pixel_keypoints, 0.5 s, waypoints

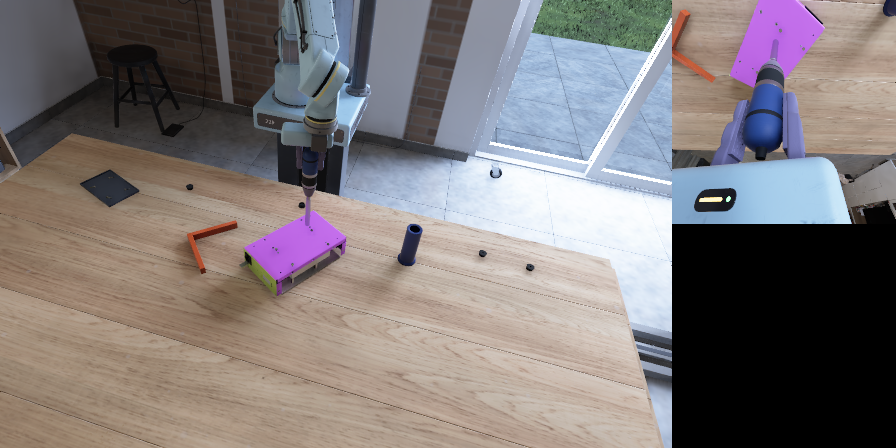R -39 -132 926, -8 72 69, 100 7 5, 34. Base. Camera 825, 7 -72 -69

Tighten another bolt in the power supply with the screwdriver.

R457343444452418450461420448
